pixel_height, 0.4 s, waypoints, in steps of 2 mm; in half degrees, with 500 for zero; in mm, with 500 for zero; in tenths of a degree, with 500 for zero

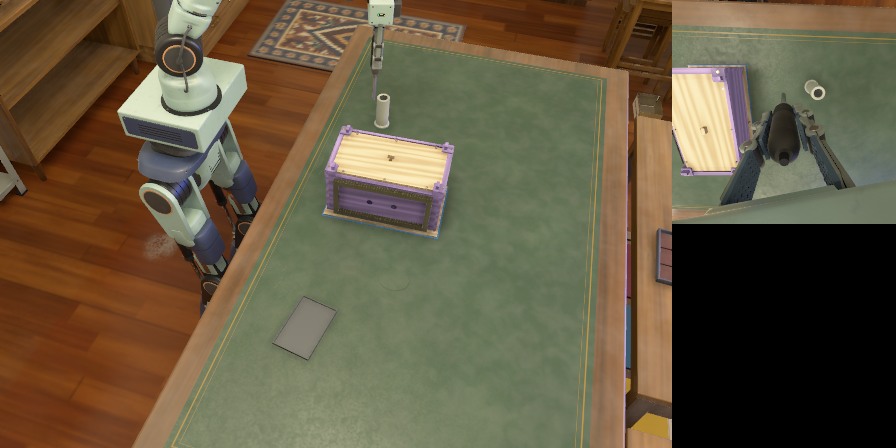R 105 932 1347, -1 100 -1, 1 1 100, 30. Base. Camera 2000, 0 77 64, 100 1 0

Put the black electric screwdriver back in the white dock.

R385049519500492500471 B500500500
